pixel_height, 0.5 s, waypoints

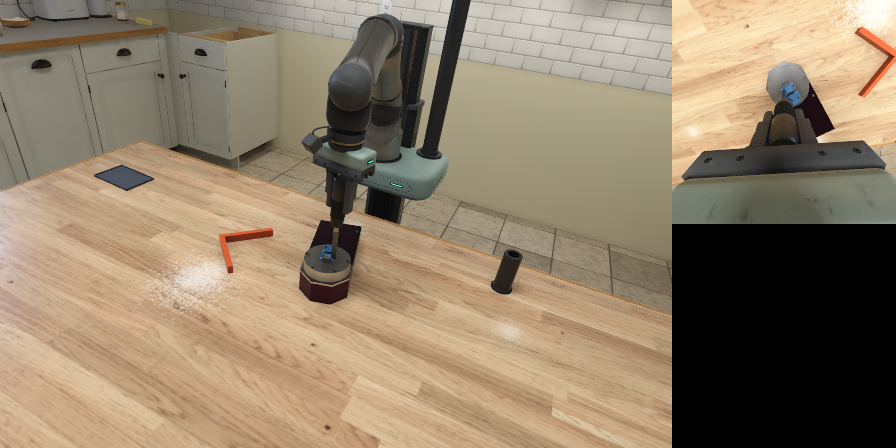R 40 406 723, 0 100 -1, -79 0 61, 30. Base. Camera 617, 4 53 85, 100 -8 0

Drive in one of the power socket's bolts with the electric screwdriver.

R338190231500500498471 B500500500
